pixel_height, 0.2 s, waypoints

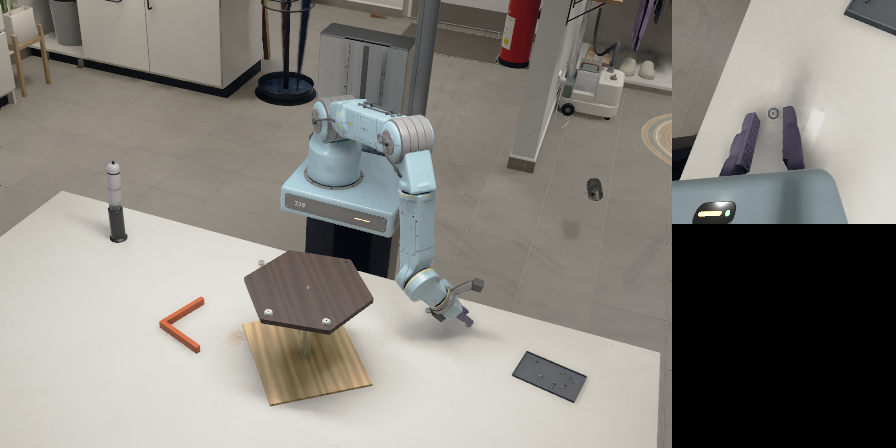R 390 1232 1452, 72 68 12, 16 0 -99, 28. Base. Camera 1266, 3 56 83, 100 -6 0

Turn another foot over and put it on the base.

R467320030
